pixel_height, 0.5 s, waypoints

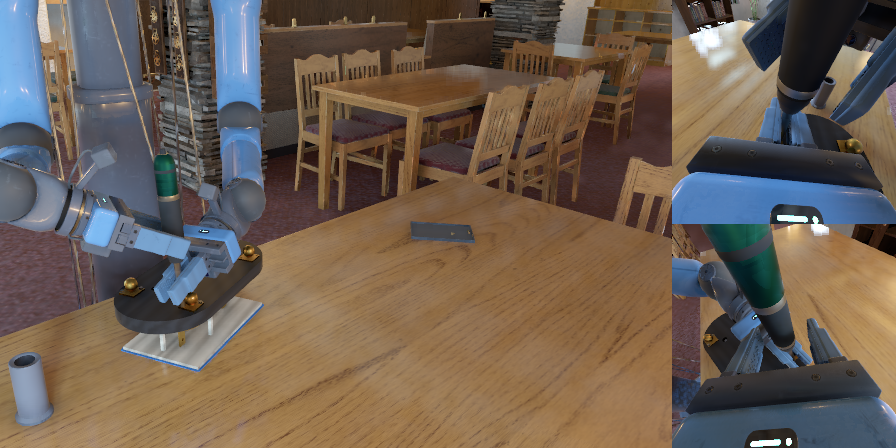R -222 361 798, 81 44 40, 46 -6 -88, 62. L -225 434 776, -36 32 -88, -91 8 40, 14. Base. Camera 573, 1 38 92, 100 -3 0

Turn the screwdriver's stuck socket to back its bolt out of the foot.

R172238213 L170291138501500500515
